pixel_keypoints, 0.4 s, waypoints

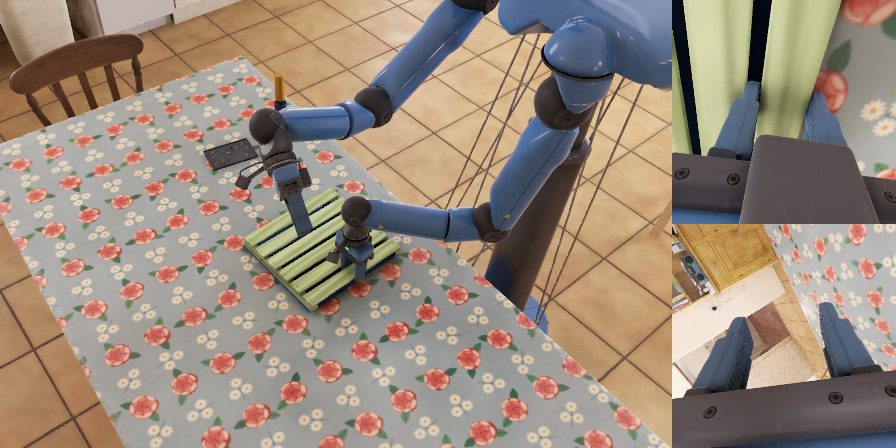R -65 7 1356, 34 93 -10, -9 14 99, 58. L 45 120 1758, -2 67 74, 65 57 -50, 42. Base. Camera 1414, 2 -68 -74

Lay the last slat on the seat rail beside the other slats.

R447422500468500500466508500 L518516493525574492507550495 B500500500
